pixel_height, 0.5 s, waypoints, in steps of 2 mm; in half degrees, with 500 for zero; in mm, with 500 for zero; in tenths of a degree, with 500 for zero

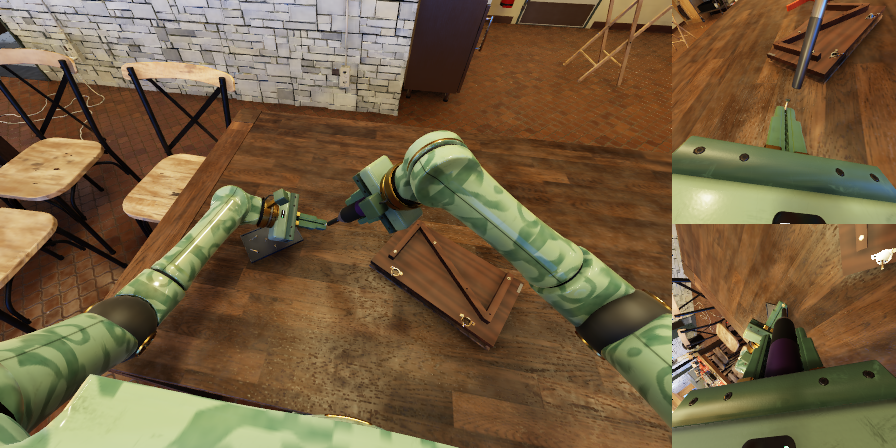R 43 404 343, -41 82 40, 56 57 -60, 33. L -38 552 420, 87 48 12, -9 41 -91, 2. Base. Camera 1394, 0 79 61, 100 0 0

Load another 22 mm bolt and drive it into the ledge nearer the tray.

R358208495500500500490 L320224424501498499499 B500500500
